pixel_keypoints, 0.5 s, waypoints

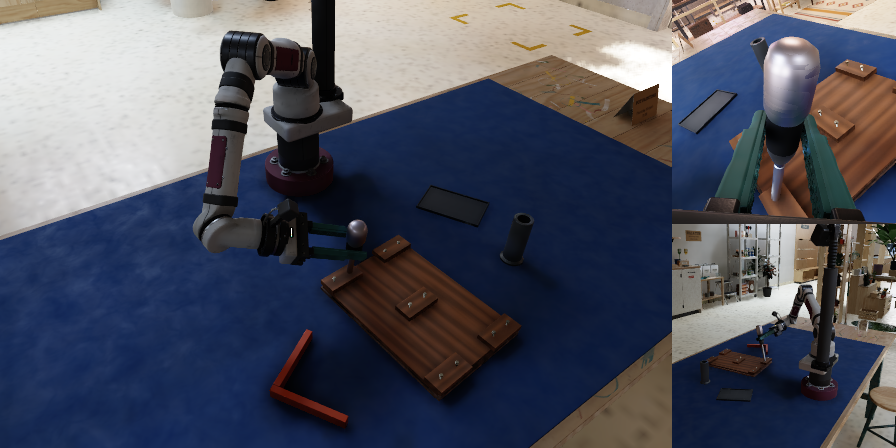R 38 36 876, 92 11 37, 6 90 -44, 29. Camera 741, 1 -76 -65

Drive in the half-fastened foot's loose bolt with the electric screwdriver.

R448487475516495466516510478
